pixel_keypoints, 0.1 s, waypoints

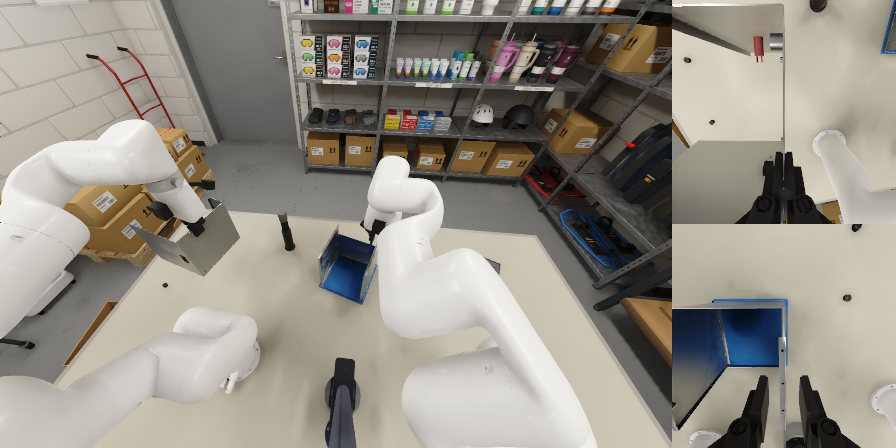R 136 48 723, 0 69 73, 91 30 -28, 28. L -390 9 621, 0 69 72, 92 28 -26, 0. Camera 1568, 0 -68 -73

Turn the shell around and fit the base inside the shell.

R546481496531516500551526493 L338452499362504501359502498
